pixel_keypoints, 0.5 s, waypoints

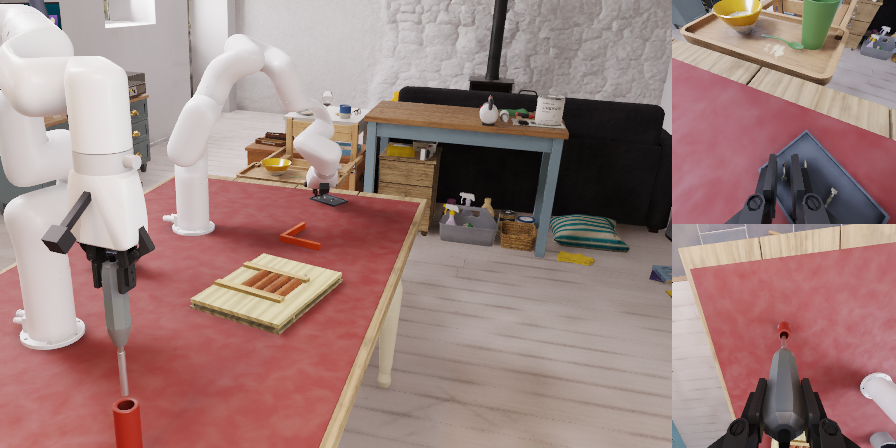R -310 66 888, -4 94 35, -94 -16 32, 33. L -60 -120 2234, -15 40 90, 98 -3 18, 13. Camera 713, 4 -94 -35

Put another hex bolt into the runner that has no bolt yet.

R271446500291571502267564497 L487427501488451502475451501
